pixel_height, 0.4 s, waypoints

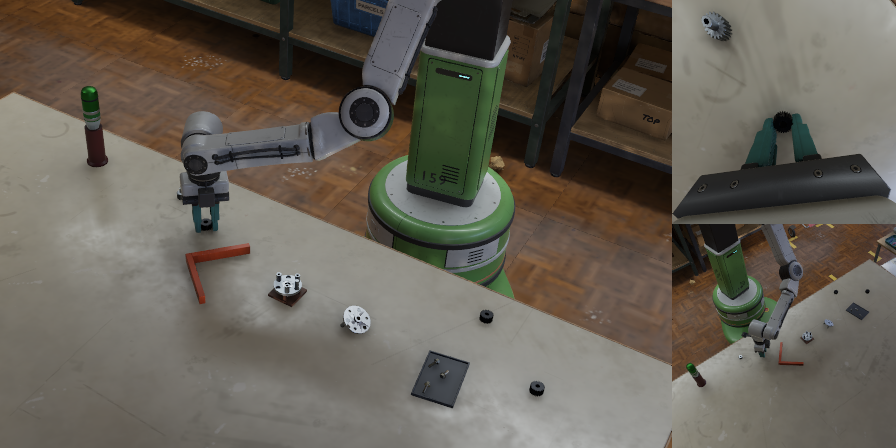R -209 1334 1635, 0 100 0, 98 0 21, 24. Base. Camera 1349, 3 63 78, 100 -5 0

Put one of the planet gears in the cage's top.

R223211104500537500476
